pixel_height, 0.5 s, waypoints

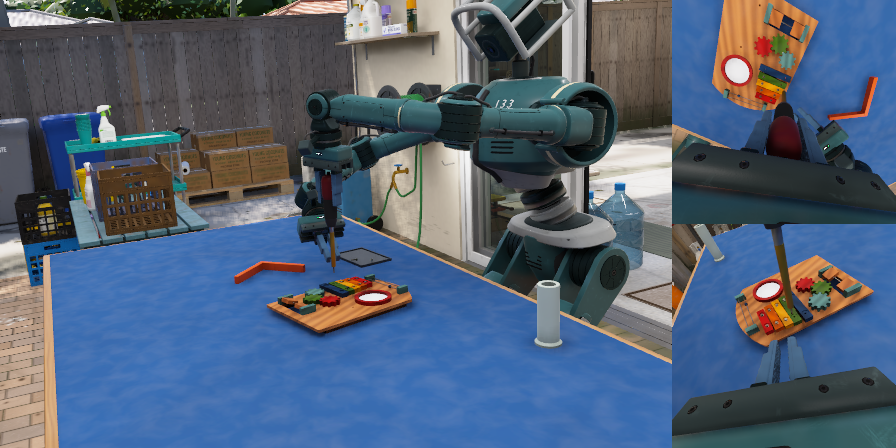R -41 451 1569, 26 56 -79, -95 0 -31, 12. L -35 294 1481, -1 100 7, -72 -6 69, 34. Base. Camera 520, -2 23 97, 100 7 0

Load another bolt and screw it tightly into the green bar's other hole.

R331254070500500500500 L328205209492506499466 B500500500
